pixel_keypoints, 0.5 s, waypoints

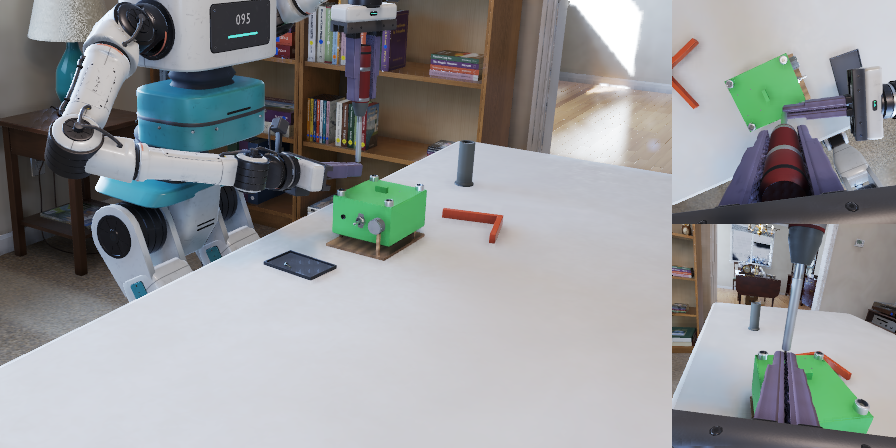R 35 -108 1696, 73 -6 68, 67 27 -69, 2. L 49 -252 1649, -3 94 34, -74 21 -64, 34. Camera 615, 3 -94 -34

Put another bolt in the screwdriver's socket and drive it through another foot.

R472418500514416499520418501 L527212501520307507528305494
